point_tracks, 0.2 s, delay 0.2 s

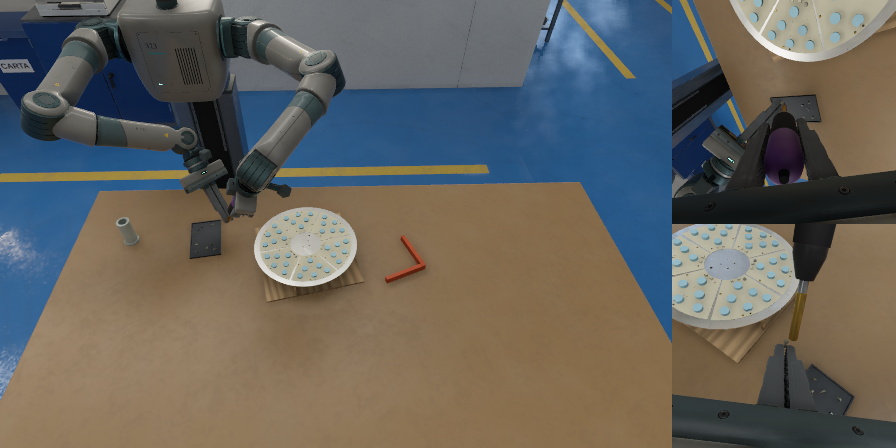R -329 -18 1377, 44 87 23, -74 50 -45, 2. L -270 -48 1229, -37 26 89, -1 96 -28, 35. Base. Camera 1109, 0 -67 -74
0: (206.5, 182.0, 1.349)
1: (229.5, 215.4, 1.382)
2: (223.4, 219.0, 1.372)
10: (243.6, 190.6, 1.122)
11: (234.6, 214.8, 1.222)
12: (236.0, 195.5, 1.237)
base: (0.000, 0.000, 0.000)

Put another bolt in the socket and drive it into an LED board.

0: (204.3, 182.1, 1.345)
1: (227.6, 215.6, 1.378)
2: (221.0, 219.3, 1.367)
10: (243.7, 190.4, 1.121)
11: (235.1, 208.4, 1.226)
12: (235.6, 201.4, 1.231)
